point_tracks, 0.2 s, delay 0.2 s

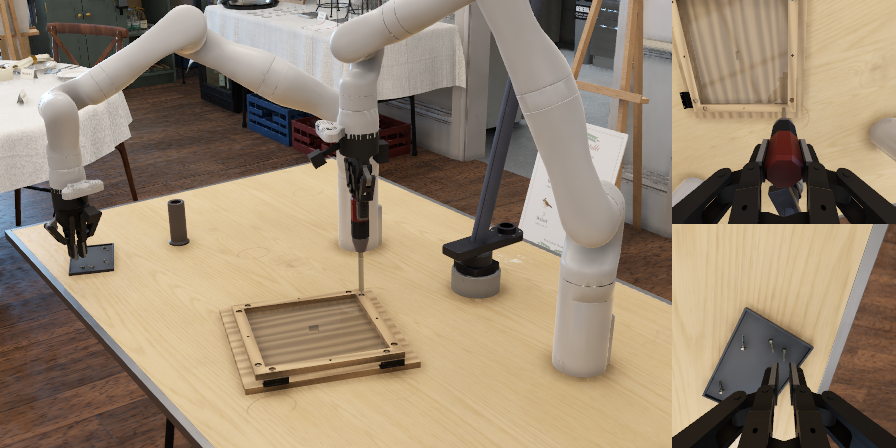R -565 51 1957, 2 93 38, -71 28 -64, 12. L 45 -38 1706, 2 93 36, -25 -35 90, 32. Camera 821, -2 -93 -37
0: (69.0, 194.9, 1.912)
1: (82.8, 244.3, 1.968)
2: (69.7, 248.6, 1.947)
10: (357.9, 142.4, 1.662)
11: (355.1, 198.7, 1.730)
12: (362.6, 207.7, 1.683)

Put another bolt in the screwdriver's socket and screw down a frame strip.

0: (69.1, 194.8, 1.912)
1: (82.8, 244.2, 1.967)
2: (69.7, 248.5, 1.947)
10: (358.0, 143.3, 1.662)
11: (355.9, 200.3, 1.725)
12: (362.0, 207.6, 1.687)
